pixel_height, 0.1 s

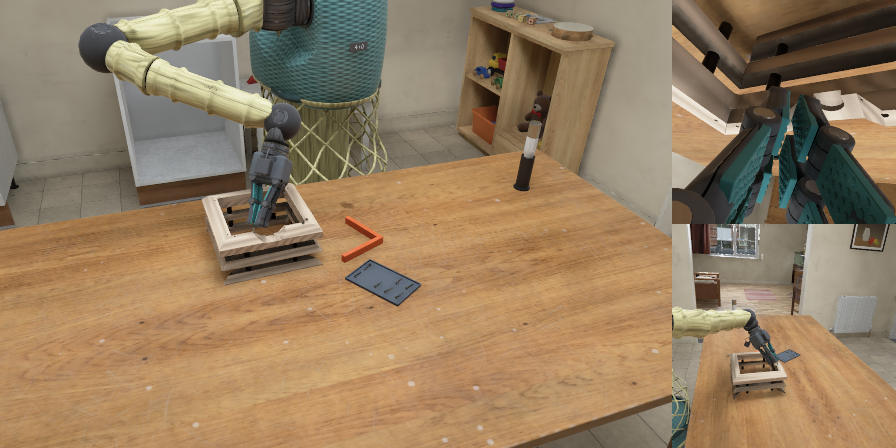R -166 685 1089, -21 77 -60, 94 -1 -34, 6. Base. Camera 816, 1 54 84, 100 -1 0

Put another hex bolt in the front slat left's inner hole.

R258218128500500500494 B500500500
